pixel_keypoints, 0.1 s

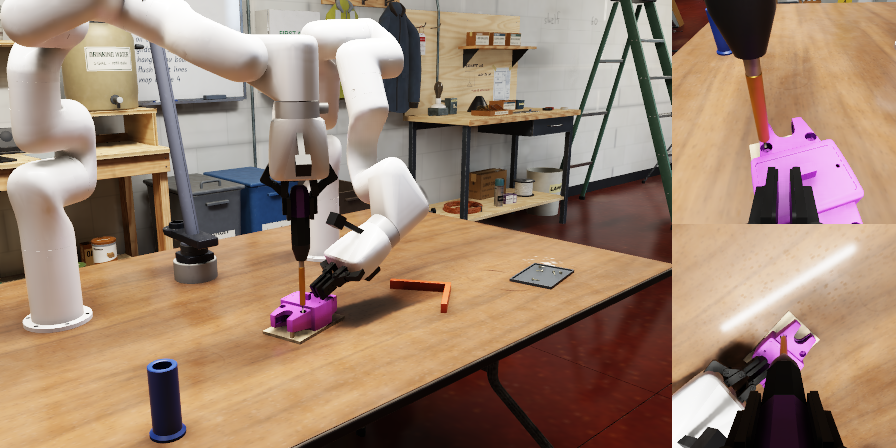R -63 -33 1095, 1 97 24, -99 5 -13, 32. L -21 115 1191, -68 59 -44, -63 -16 76, 8. Camera 472, -2 -97 -24

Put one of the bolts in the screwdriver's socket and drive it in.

R461367501469470499457471503 L528536504482592507493598503
